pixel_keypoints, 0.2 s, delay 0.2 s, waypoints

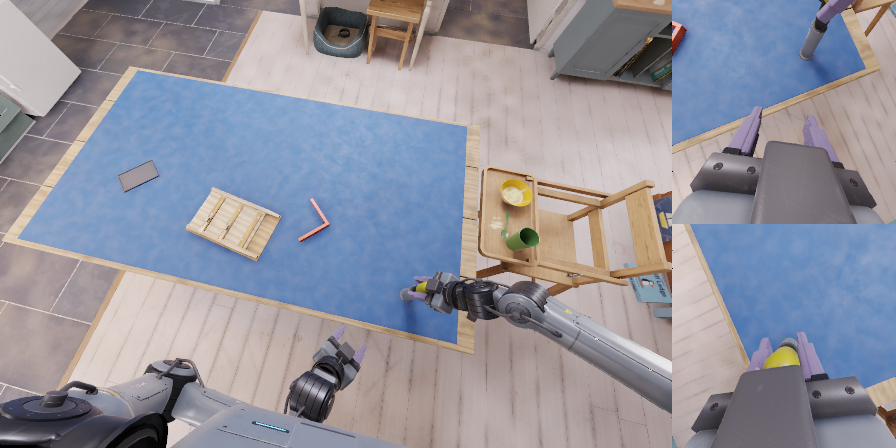R 239 189 751, -43 9 90, 46 -83 31, 37. L 39 306 664, 40 -9 91, 71 66 -25, 60. Base. Camera 932, 0 -36 -93

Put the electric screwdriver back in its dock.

R613602501574612495583574507 L495714500525690500503655500 B500500500
